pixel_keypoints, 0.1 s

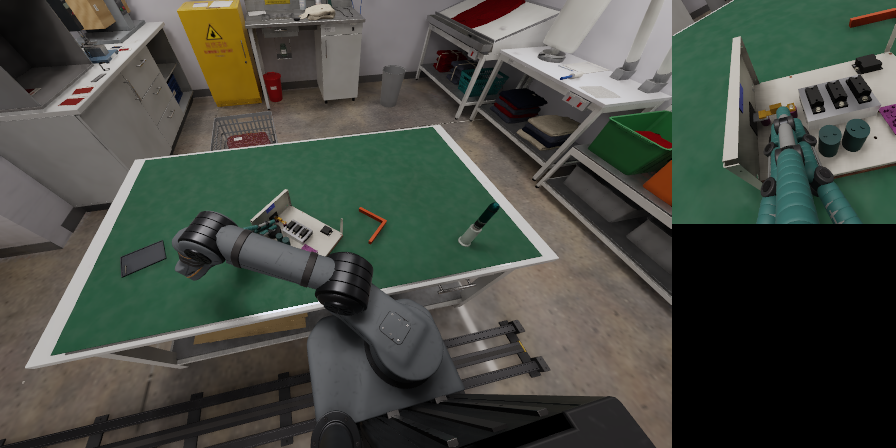R -247 4 860, 50 -36 78, 84 -2 -55, 9. Base. Camera 766, 0 -60 -80

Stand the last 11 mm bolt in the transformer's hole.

R410522508434501500437501507
